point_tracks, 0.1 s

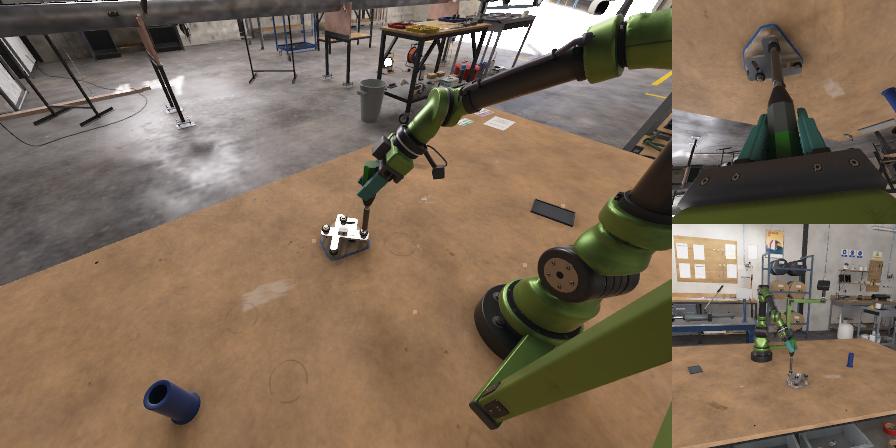R 67 -84 579, -56 55 62, -10 70 -71, 38. Camera 550, 0 -71 -70
0: (402.1, 147.9, 0.504)
1: (364.4, 179.1, 0.600)
2: (363.8, 194.2, 0.559)

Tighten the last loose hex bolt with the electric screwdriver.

0: (402.3, 149.6, 0.507)
1: (364.7, 181.1, 0.600)
2: (364.2, 194.7, 0.563)
